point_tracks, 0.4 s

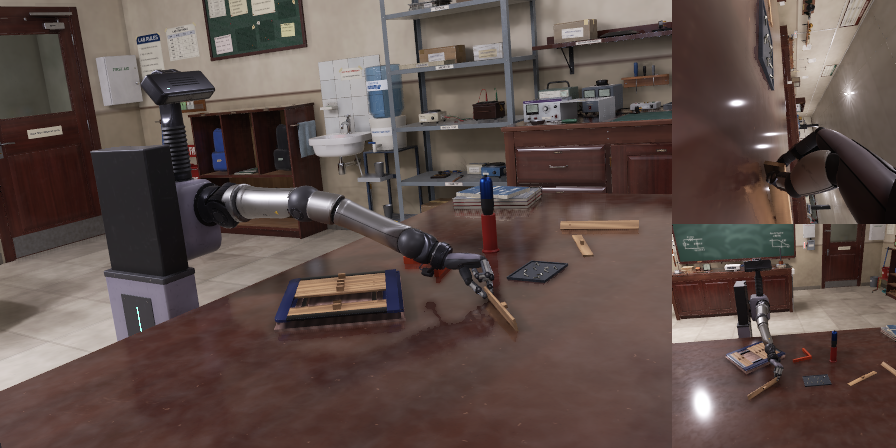R 337 151 1593, 40 83 -40, 89 -45 -4, 0, tips 13 31 105, 14 44 105, 6 38 54, -8 36 49. Base. Camera 526, -11 -97 -20
0: (461.2, 245.6, 1.640)
1: (482.4, 292.8, 1.593)
2: (490.5, 288.8, 1.592)
3: (0.013, 0.031, 0.105)
4: (0.014, 0.044, 0.105)
5: (0.006, 0.038, 0.054)
6: (-0.008, 0.036, 0.049)
base: (0.000, 0.000, 0.000)

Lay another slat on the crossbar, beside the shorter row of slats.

0: (446.4, 238.6, 1.690)
1: (460.9, 286.8, 1.650)
2: (468.9, 283.5, 1.645)
3: (0.014, 0.038, 0.103)
4: (0.015, 0.038, 0.103)
